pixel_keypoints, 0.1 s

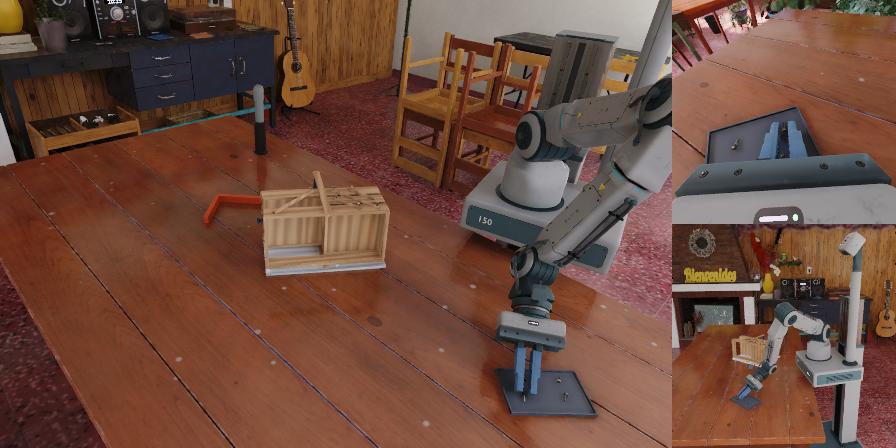R 330 282 835, -23 89 -39, -97 -16 19, 11. Base. Camera 679, 4 -85 -52

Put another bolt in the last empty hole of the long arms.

R692643498 B500500500
